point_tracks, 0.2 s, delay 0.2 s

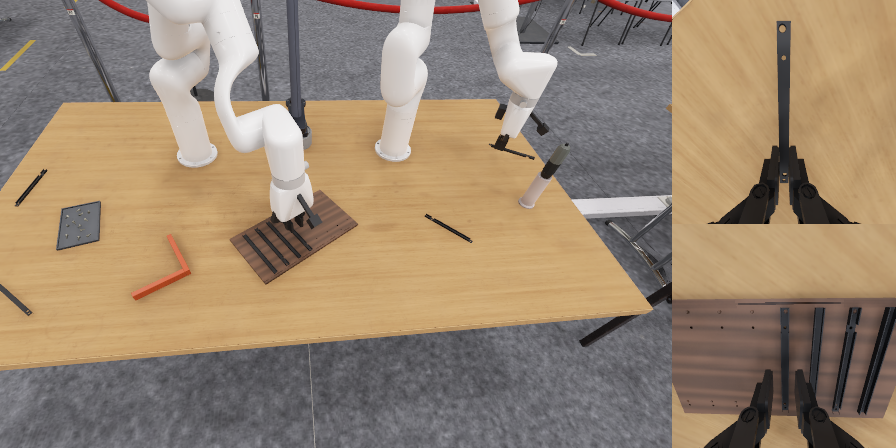R -111 -8 905, -2 64 77, -77 49 -42, 23. L 555 -275 1155, -5 64 77, -43 68 -60, 9. Camera 1514, 6 -64 -77
0: (288.9, 187.0, 0.812)
1: (299.4, 215.9, 0.914)
2: (286.1, 223.8, 0.896)
10: (517.2, 109.0, 1.063)
11: (500.1, 143.3, 1.147)
12: (501.3, 138.7, 1.164)

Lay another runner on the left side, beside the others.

0: (272.4, 178.9, 0.781)
1: (297.0, 206.7, 0.879)
2: (280.2, 217.8, 0.868)
10: (507.6, 103.5, 1.002)
11: (486.5, 139.1, 1.086)
12: (487.8, 136.2, 1.098)
